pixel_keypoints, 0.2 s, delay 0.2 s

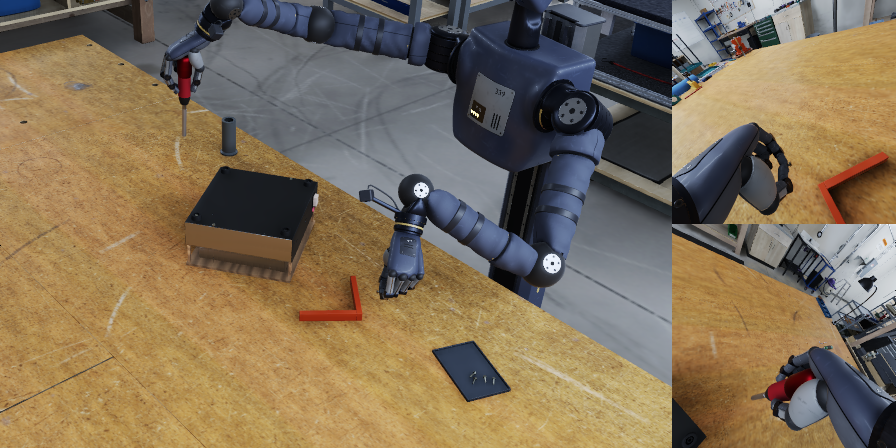R -352 -319 1982, -3 82 56, -100 1 -6, 22, tips 16 29 123, 24 66 124, 6 66 124, -10 43 56, -22 41 51. L 93 145 1731, -33 80 50, -8 -55 83, 0, tips 17 -39 106, 19 -51 108, 6 -45 63, -10 -43 56, -22 -42 51. Base. Camera 1152, 6 -83 -55

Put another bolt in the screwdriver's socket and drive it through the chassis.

R344240467355313469342313468t502519494i499491498m500494498r500500500l501500501 L591551487567616486569626487t503488493i503511492m500500501r500500500l500500500 B500500493
